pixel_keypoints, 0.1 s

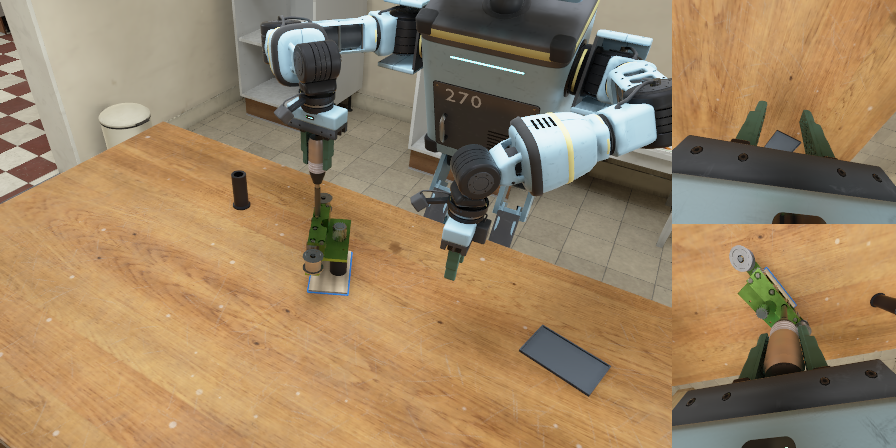R -38 -131 1101, -2 78 62, -85 -34 40, 37. L 224 77 1017, -2 79 62, 44 -55 71, 44. Base. Camera 861, 3 -79 -61

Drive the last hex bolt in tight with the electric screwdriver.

R480324502490410503471400500 L628484500
